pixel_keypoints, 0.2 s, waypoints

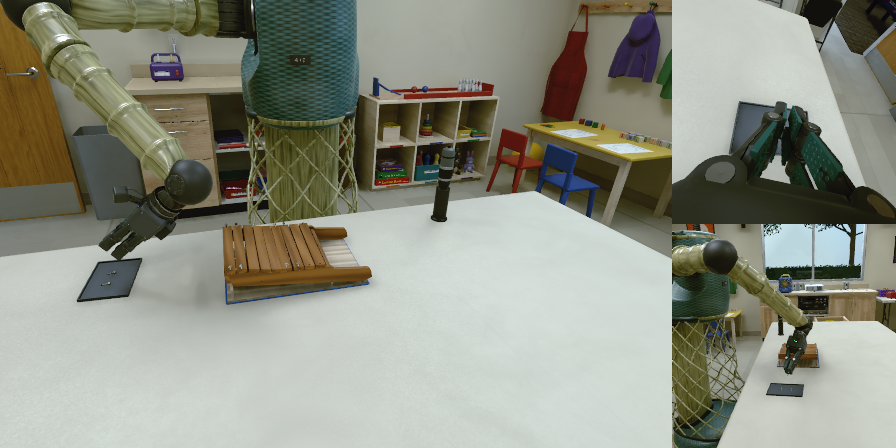R -459 45 850, -78 54 33, -1 -53 85, 6. Base. Camera 517, 2 -89 -45

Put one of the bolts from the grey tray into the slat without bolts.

R325461464292517481294506472
